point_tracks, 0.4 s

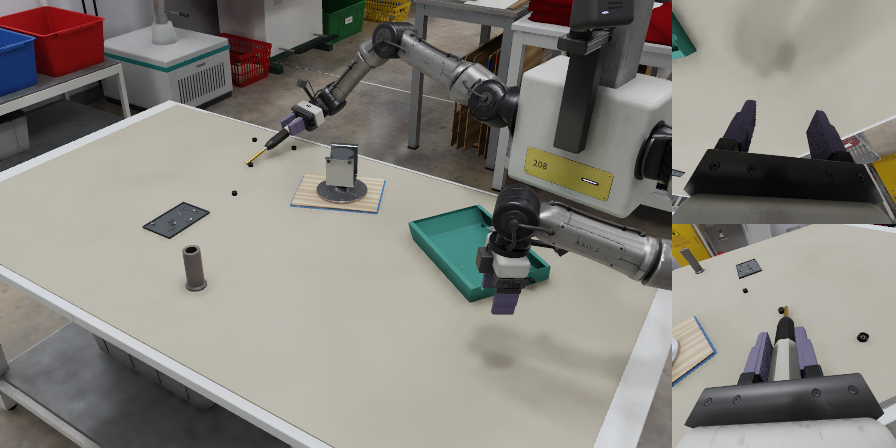R -144 -298 2006, -75 54 -39, -63 -41 66, 28. L 290 126 1171, -4 84 54, 3 54 -84, 64. Base. Camera 899, -1 -85 -53
0: (317.9, 107.5, 2.053)
1: (292.7, 128.3, 1.991)
2: (283.5, 123.4, 2.022)
10: (509.6, 237.6, 1.106)
11: (503.0, 308.6, 1.135)
12: (491.8, 279.1, 1.206)
base: (0.000, 0.000, 0.000)

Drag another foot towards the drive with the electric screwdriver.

0: (319.5, 108.8, 2.045)
1: (293.0, 128.6, 1.988)
2: (288.9, 126.6, 2.001)
10: (509.4, 237.5, 1.106)
11: (502.8, 308.5, 1.135)
12: (491.7, 279.0, 1.206)
